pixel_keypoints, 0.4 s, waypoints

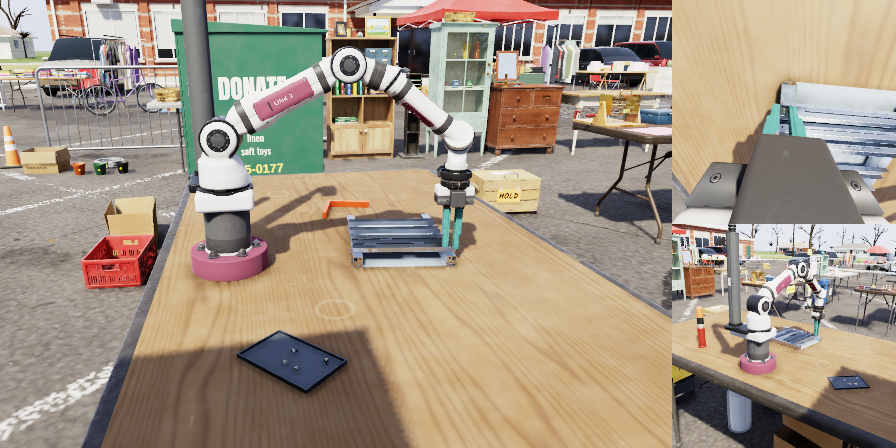R 263 45 1156, 0 95 32, -100 1 -3, 12. Camera 455, 0 -95 -32

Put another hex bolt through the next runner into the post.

R616439491
